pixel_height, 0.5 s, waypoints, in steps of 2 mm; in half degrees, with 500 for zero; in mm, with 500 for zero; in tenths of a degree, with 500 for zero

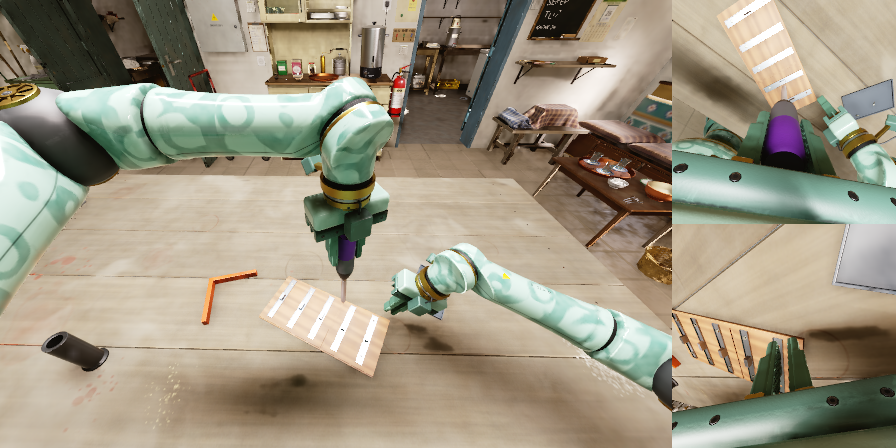R 137 528 264, -45 89 7, 87 45 -20, 10. L 15 297 246, 1 100 -1, 91 0 41, 33. Base. Camera 1340, 0 68 73, 100 0 0

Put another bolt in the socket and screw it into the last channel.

R406294406464585490500 L344252522500500500490 B500500500
